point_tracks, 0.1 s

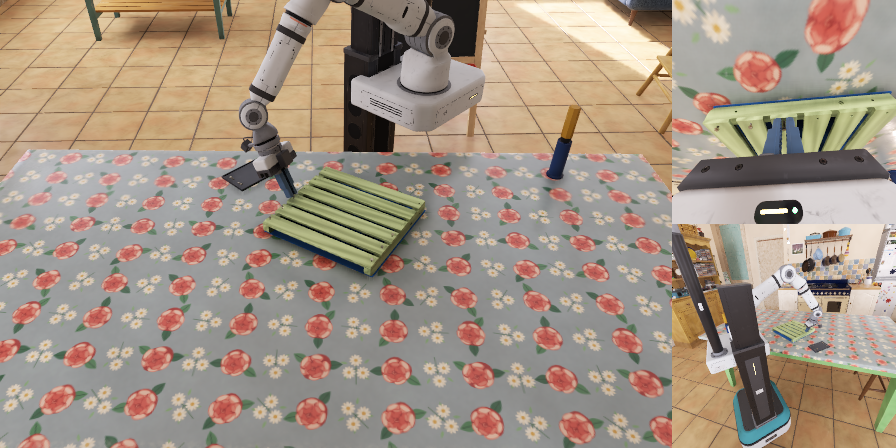R -120 -85 1447, 38 83 40, 52 -55 65, 6. Base. Camera 1672, 0 -77 -64
0: (270.0, 150.2, 1.399)
1: (286.5, 193.1, 1.439)
2: (292.2, 188.1, 1.456)
base: (0.000, 0.000, 0.000)

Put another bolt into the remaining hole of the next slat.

0: (270.0, 150.1, 1.400)
1: (287.1, 192.5, 1.441)
2: (291.5, 188.6, 1.454)
base: (0.000, 0.000, 0.001)
